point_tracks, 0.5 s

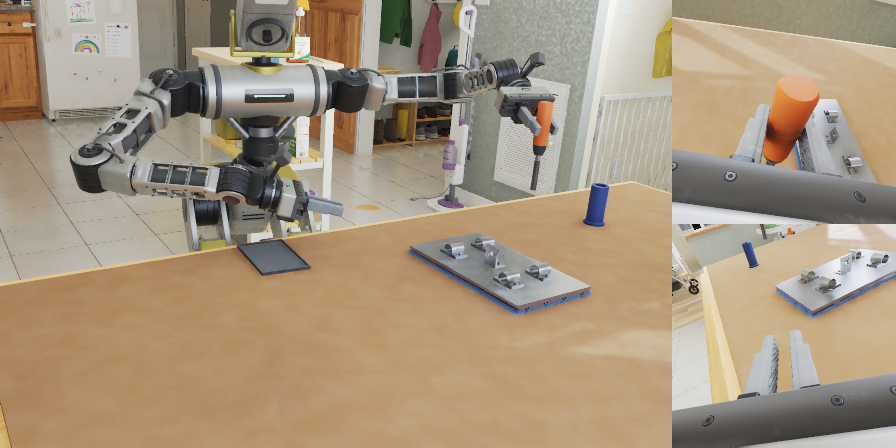R 1 -31 1416, 95 21 22, 13 35 -93, 14. L 423 -194 1433, 24 68 -69, -96 6 -27, 30. Base. Camera 1285, 4 -94 -34
0: (277.2, 194.2, 1.390)
1: (334.2, 204.8, 1.432)
2: (336.4, 210.3, 1.400)
10: (518.7, 94.6, 1.516)
11: (532.5, 127.6, 1.426)
12: (554.0, 127.1, 1.440)
base: (0.000, 0.000, 0.000)

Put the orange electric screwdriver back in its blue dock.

0: (277.2, 194.2, 1.390)
1: (334.1, 204.8, 1.432)
2: (336.4, 210.3, 1.400)
10: (551.3, 88.7, 1.575)
11: (576.1, 119.8, 1.488)
12: (590.5, 118.9, 1.504)
